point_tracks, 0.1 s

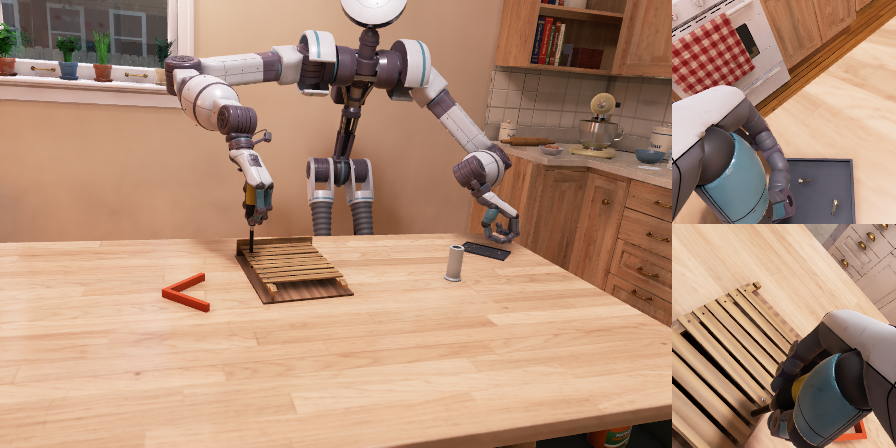R -220 -23 1394, -20 92 33, 57 38 -72, 19, tips 22 39 153, 33 78 155, 9 80 154. L 524 63 1699, -8 99 12, -100 -9 2, 0, tips 24 -50 133, 28 -65 135, 9 -55 88. Base. Camera 539, 8 -95 -29
0: (258.2, 170.7, 1.354)
1: (248.1, 211.4, 1.408)
2: (255.0, 217.0, 1.379)
3: (0.022, 0.039, 0.153)
4: (0.033, 0.078, 0.155)
5: (0.009, 0.080, 0.154)
10: (502.7, 205.5, 1.685)
11: (495.1, 242.4, 1.699)
12: (501.4, 242.9, 1.699)
13: (0.024, -0.050, 0.133)
14: (0.028, -0.065, 0.135)
15: (0.009, -0.055, 0.088)
base: (0.000, 0.000, 0.000)

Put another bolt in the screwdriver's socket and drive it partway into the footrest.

0: (258.3, 170.7, 1.353)
1: (249.5, 212.3, 1.403)
2: (253.8, 215.9, 1.385)
3: (0.022, 0.062, 0.145)
4: (0.032, 0.069, 0.152)
5: (0.008, 0.066, 0.148)
10: (502.8, 205.4, 1.686)
11: (495.2, 242.2, 1.700)
12: (501.4, 242.7, 1.699)
13: (0.024, -0.051, 0.132)
14: (0.028, -0.064, 0.135)
